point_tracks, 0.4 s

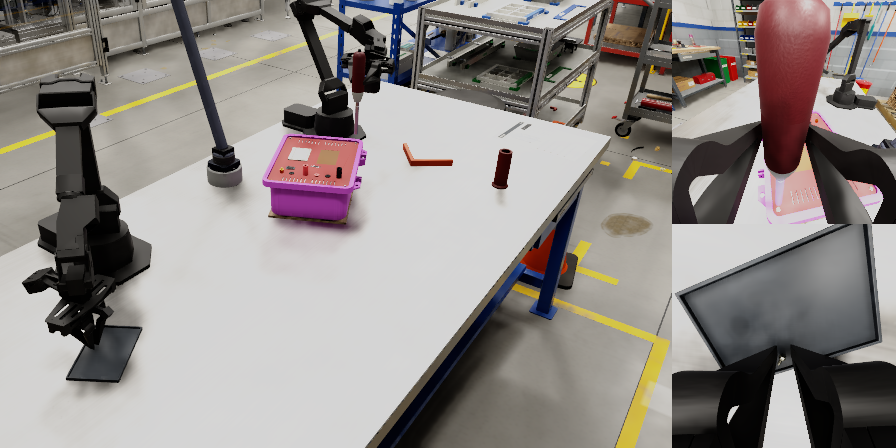R -465 223 1214, -4 85 52, -31 48 -82, 12. L 61 -388 1736, -32 69 -65, -95 -18 27, 34. Camera 852, 3 -86 -52
0: (80.0, 290.0, 1.152)
1: (96.0, 335.0, 1.227)
2: (85.5, 345.8, 1.201)
10: (369.7, 57.3, 1.814)
11: (347.8, 79.3, 1.743)
12: (366.9, 81.6, 1.729)

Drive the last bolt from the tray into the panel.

0: (80.5, 290.7, 1.156)
1: (96.5, 335.5, 1.231)
2: (85.8, 346.3, 1.205)
10: (369.7, 57.2, 1.814)
11: (349.7, 79.5, 1.742)
12: (365.1, 81.4, 1.730)
